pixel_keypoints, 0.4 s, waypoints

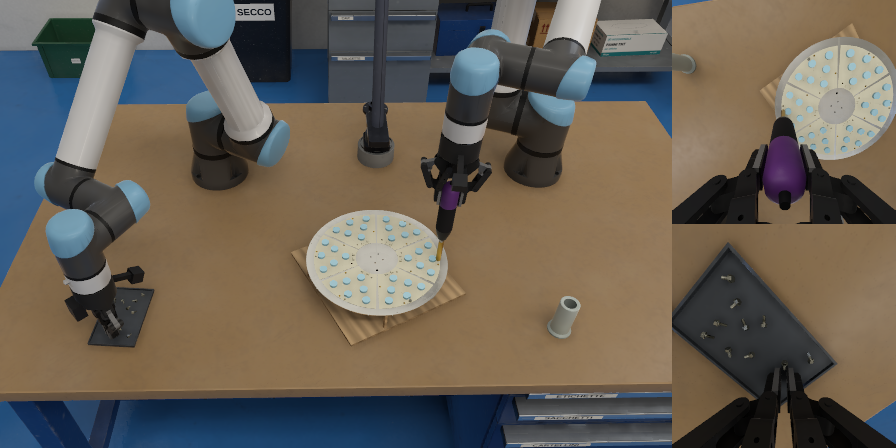R -457 209 1215, -2 71 70, 69 52 -51, 6. L 225 -59 1181, -2 71 70, -99 -9 7, 35. Camera 1034, 0 -71 -70

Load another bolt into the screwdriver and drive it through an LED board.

R260594502272642503279657501 L622377498601449497624452499
